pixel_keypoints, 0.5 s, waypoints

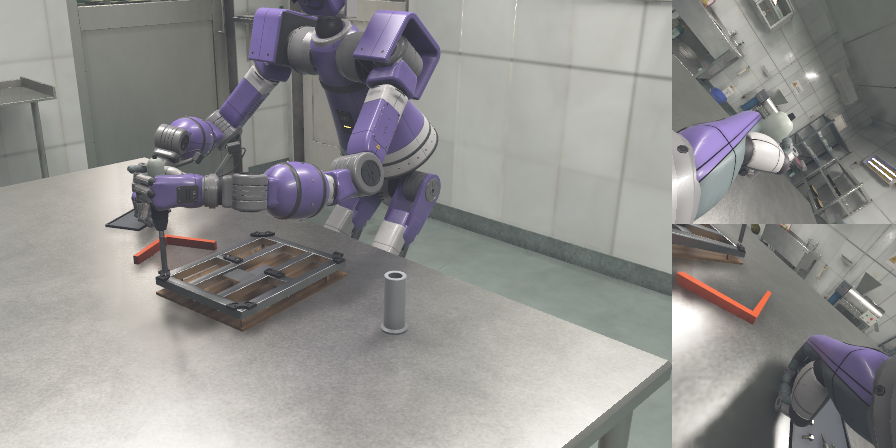R -445 7 1796, 1 94 35, -49 31 -82, 0, tips 18 39 106, 19 52 108, 6 44 70, -10 41 63. L -383 -90 1377, -87 -22 44, 49 -27 83, 0, tips 35 -64 103, 20 -38 67, 5 -37 66, -10 -34 61. Base. Camera 636, -1 -94 -35

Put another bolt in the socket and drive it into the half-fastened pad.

R315434500323501502316505499t500502499i500498499m500500501r500500500 L346448500302428501294431501t499499499i500491490m500490492r500491491
